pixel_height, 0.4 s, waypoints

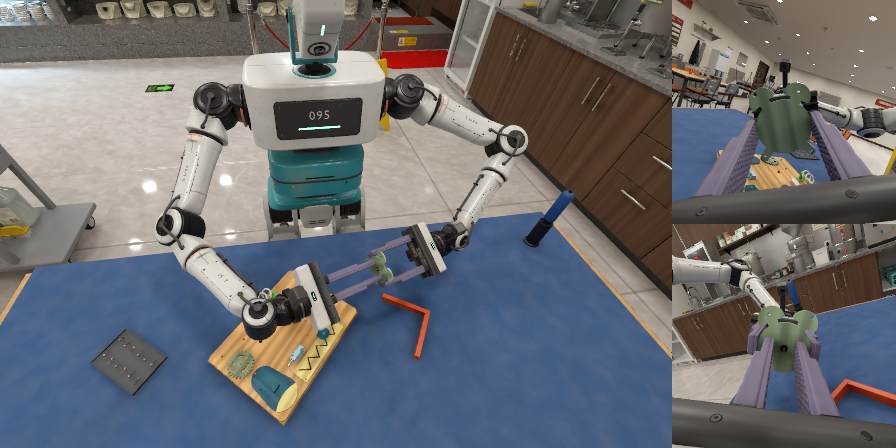R 95 563 378, 87 8 48, 39 47 -79, 24. L 114 565 388, -84 -18 -52, -39 -47 79, 62. Base. Camera 768, 2 73 68, 100 -2 0

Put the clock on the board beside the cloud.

R371270206500500500476 L379267203500500500490 B500500500
